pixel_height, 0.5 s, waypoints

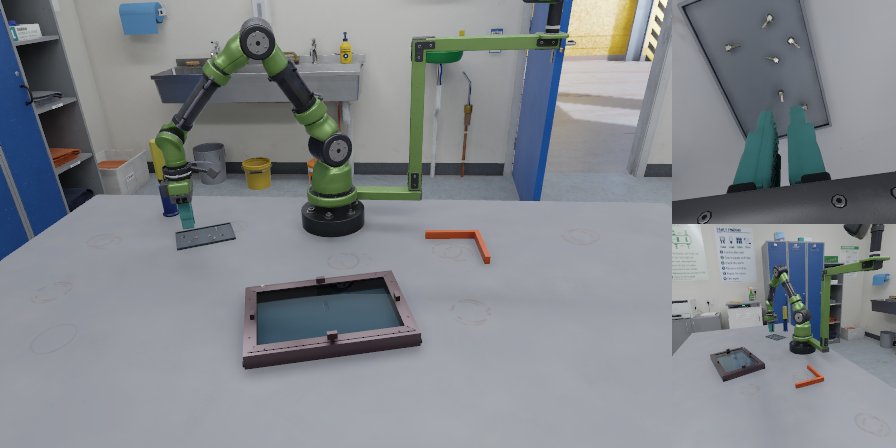R -401 526 1089, 0 100 0, 22 0 -98, 13. Camera 581, -2 45 89, 100 4 0

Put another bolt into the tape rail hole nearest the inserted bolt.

R199232018500503500500
